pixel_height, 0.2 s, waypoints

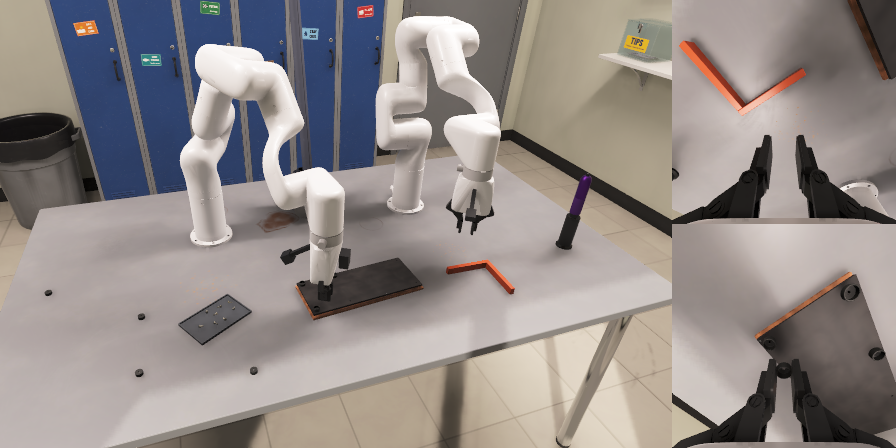R -10 745 878, 0 100 0, 19 0 98, 16. L 378 686 1095, 0 100 0, -96 0 28, 26. Camera 816, 1 54 84, 100 -2 0

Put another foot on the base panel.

R342285068500492500494 L466223130
